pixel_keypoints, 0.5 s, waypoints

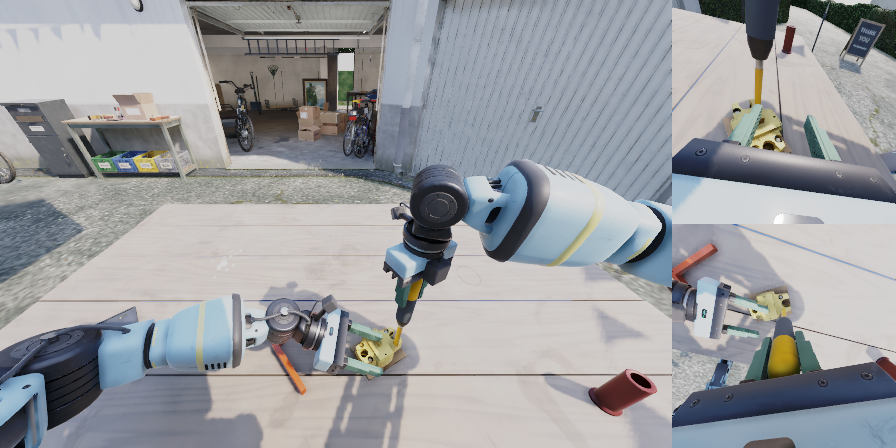R 138 134 422, 0 83 56, 88 -27 39, 31. L 83 270 470, 94 35 6, -15 56 -81, 60. Base. Camera 556, 0 -83 -56

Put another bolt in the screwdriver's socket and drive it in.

R584533513567609523576604494 L485664507537720513537667503 B500500500
